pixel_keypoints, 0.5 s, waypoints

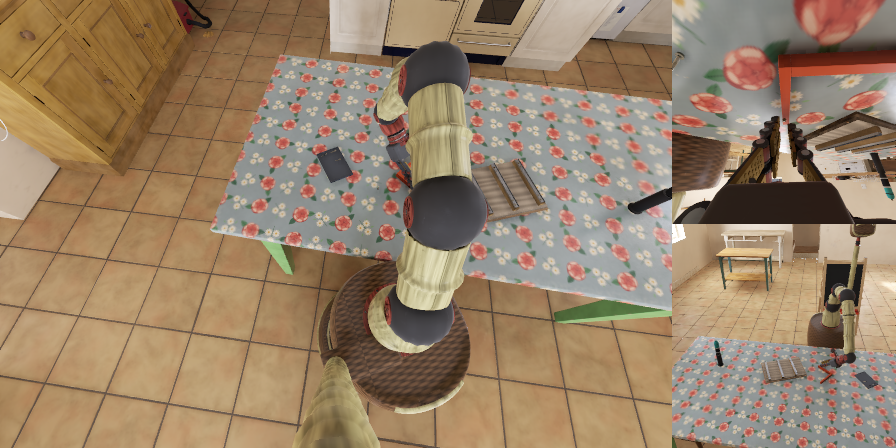R 296 -148 952, 48 77 42, 74 -61 27, 12. Base. Camera 1623, 0 -40 -92

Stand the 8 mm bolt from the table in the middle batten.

R557403571576444513581437513 B500500500
